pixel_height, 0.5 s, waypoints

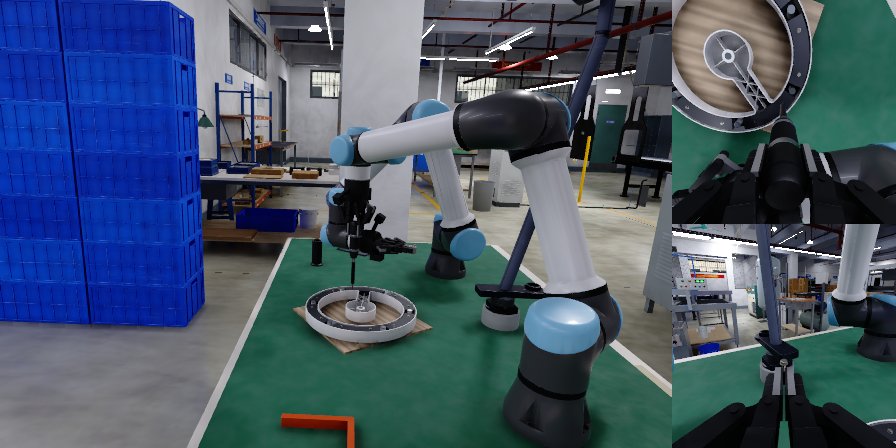R 230 368 1268, 86 0 -51, -51 0 -86, 2. L 67 309 1276, 0 100 0, -76 0 65, 29. Camera 542, 1 23 97, 100 -3 0

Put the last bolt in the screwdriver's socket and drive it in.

R407248175500500500498 L354229228500500500471
